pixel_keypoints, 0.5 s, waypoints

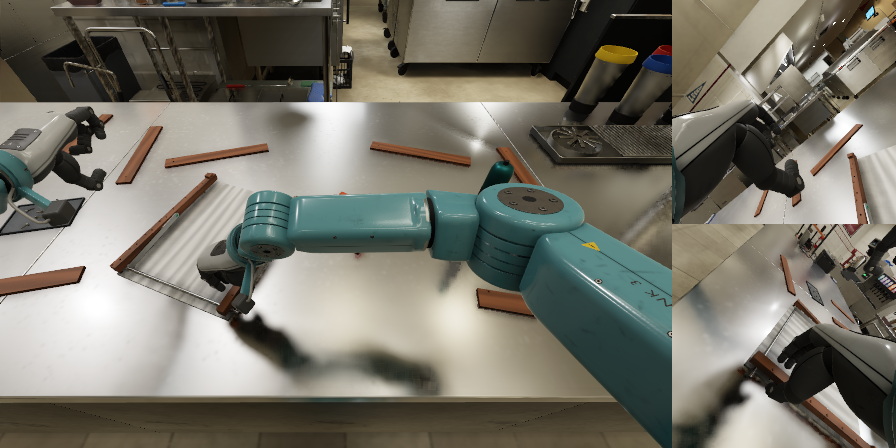R -184 116 513, 0 67 74, -93 -26 24, 36, tips 15 22 124, 21 73 125, 4 73 125. L -382 -112 471, 0 3 100, 0 100 -3, 30, tips 16 -16 107, 16 -78 108, 6 -44 74. Base. Head 0 48. Camera 496, 0 -67 -74

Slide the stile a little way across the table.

R377538510403599517394594500t503540486i499472492m501482495 L192358500270422500271373500t500500500i500500500m500500500
